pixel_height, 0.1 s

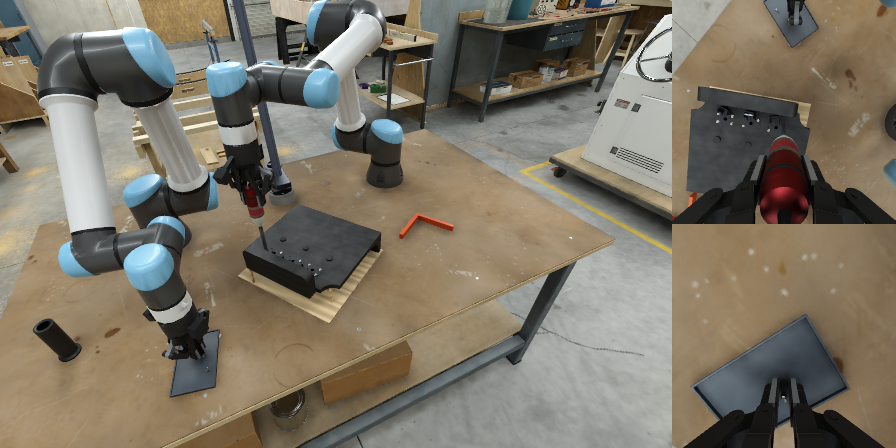R -358 692 423, 0 100 0, 35 0 94, 11. L -227 450 681, -1 100 -3, -93 0 38, 37. Camera 724, -3 63 78, 100 5 0

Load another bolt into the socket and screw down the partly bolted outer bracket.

R195346037500500500500 L252195275500500500490
